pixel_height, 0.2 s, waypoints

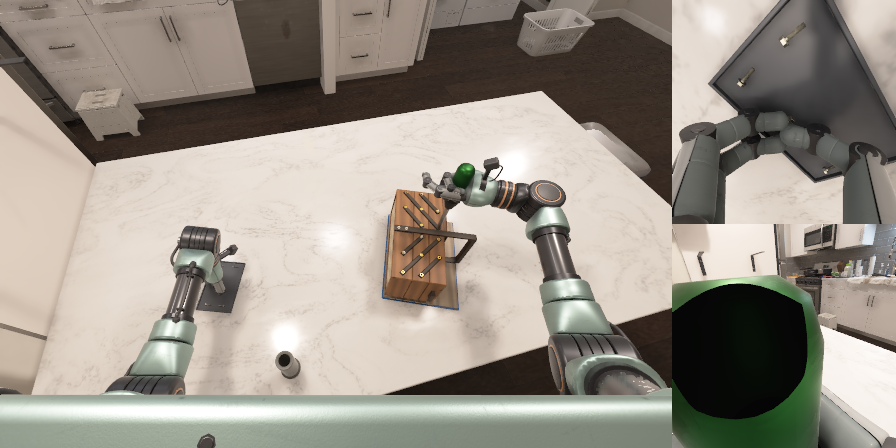R 199 487 454, -94 4 33, 33 1 94, 0, tips 0 6 136, 12 -31 59, -12 -31 61. L -347 783 327, -22 97 1, 66 16 -74, 0, tips 0 6 128, 12 -5 129, -12 -5 130. Base. Head 0 56. Camera 786, 0 83 56, 100 0 0

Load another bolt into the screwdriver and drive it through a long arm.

R423179293500500502500t500508496i498542461m502542459 L213282001500500500500t500499499i500500500m500501500 B500500500 E500500
